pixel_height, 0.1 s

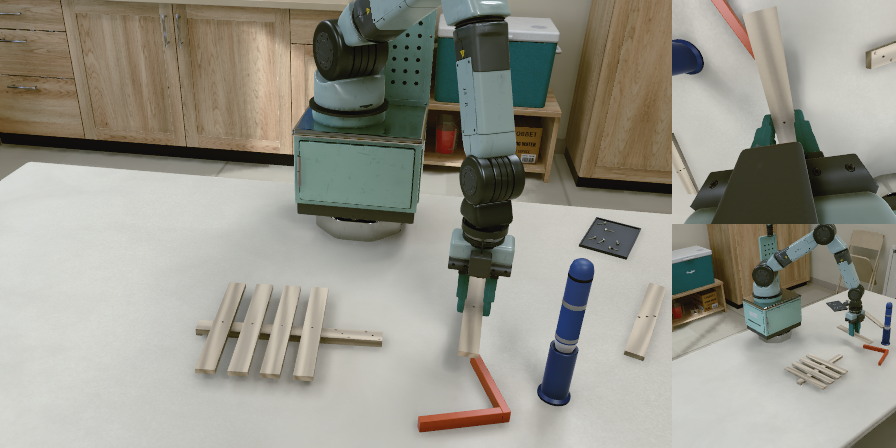R 232 611 867, 0 100 0, -97 0 25, 30. Camera 682, 1 47 88, 100 -1 0

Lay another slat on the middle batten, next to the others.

R439307068500495500470
